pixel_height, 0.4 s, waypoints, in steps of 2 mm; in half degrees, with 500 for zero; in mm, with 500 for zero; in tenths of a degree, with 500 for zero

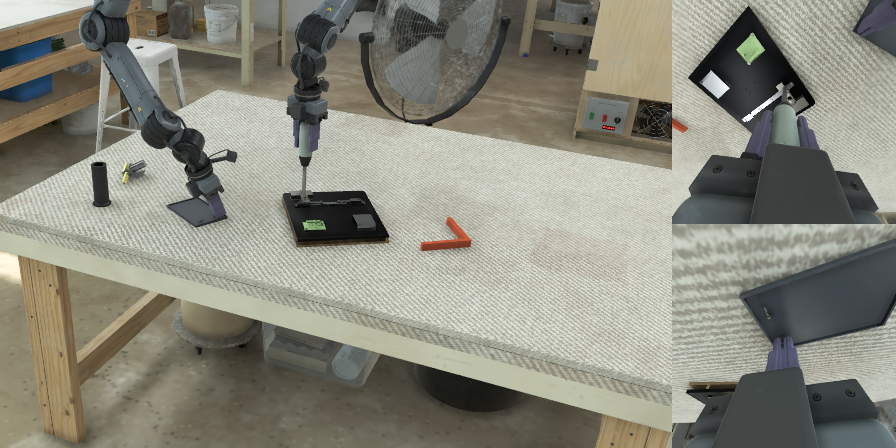R -255 883 1793, 31 93 21, -55 0 84, 2. L -37 701 1834, 1 100 1, -80 0 60, 35. Base. Camera 1663, 3 45 89, 100 -6 0

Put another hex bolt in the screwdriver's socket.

R218211389500500500499 L305144479500500500466 B500500500
